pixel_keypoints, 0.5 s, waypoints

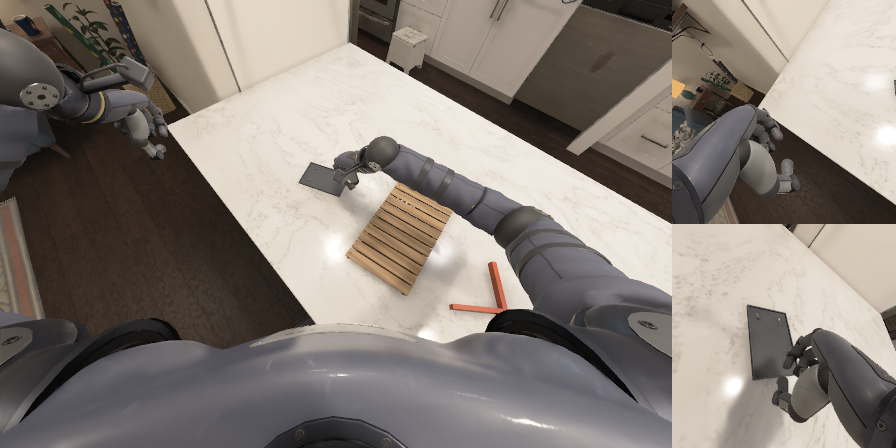R 26 -127 692, -2 48 88, -56 -73 39, 4, tips 17 33 107, 18 61 108, 6 43 74, -10 40 66, -21 39 59. L -341 -157 448, 0 47 89, 23 86 -45, 18, tips 17 -24 106, 17 -70 108, 6 -44 74, -10 -40 66, -22 -39 59. Base. Camera 596, 0 -47 -89

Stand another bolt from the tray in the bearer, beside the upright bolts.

R484386527480430527481424523t500500500i500500500m500500500r500500500l500500500 L277291500328390503331374497t500500500i500500500m500500500r500500499l500500500 B500500500
